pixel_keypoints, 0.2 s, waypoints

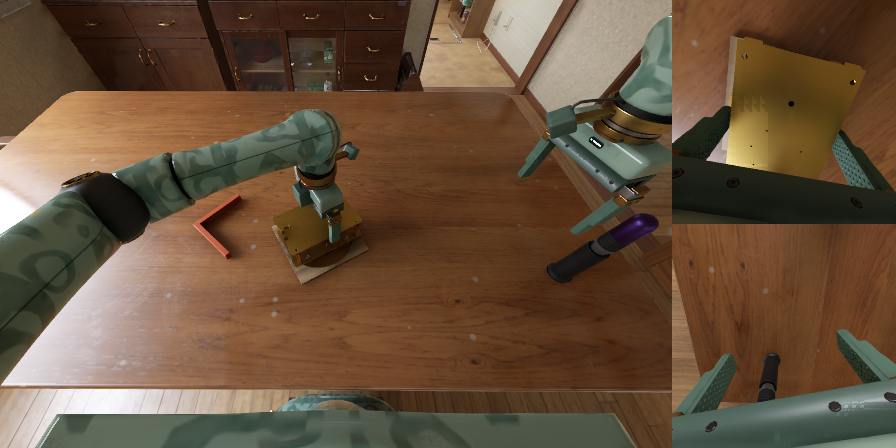R 342 -44 410, 0 57 82, -26 -79 55, 110. L -32 -15 568, 1 56 83, 49 72 -49, 107. Base. Head 0 55. Camera 535, 0 -57 -82

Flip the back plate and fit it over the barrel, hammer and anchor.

R783359499 L482430498499517503474461495
